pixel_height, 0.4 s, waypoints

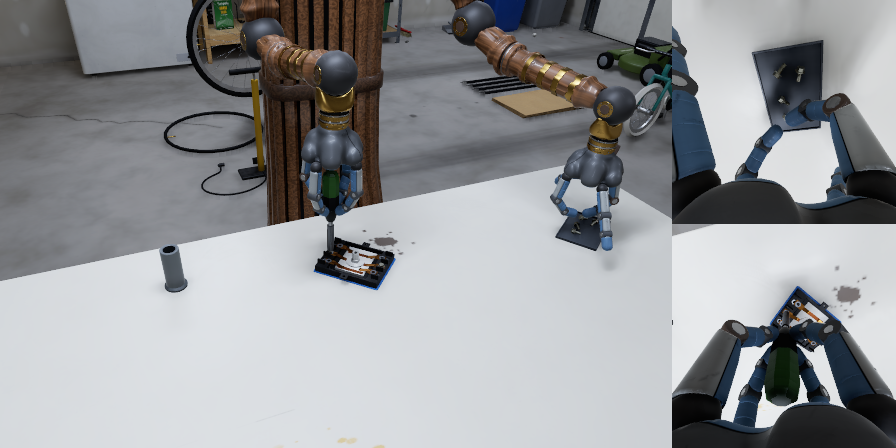R -7 598 971, -3 100 -3, 84 1 -55, 27, tips 0 -23 178, 25 0 178, 0 23 178, -22 0 179. L 600 698 1088, 0 100 0, 100 0 1, 13, tips 0 16 163, 146 0 158, 0 -16 163, -146 0 158. Base. Camera 745, 0 56 83, 100 -1 0

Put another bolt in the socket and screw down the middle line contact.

R330204145500500500485t499526484i464500476m501464475r539500472 L578215047500500500501t500500500i500500500m500500500r499500499 B500500500
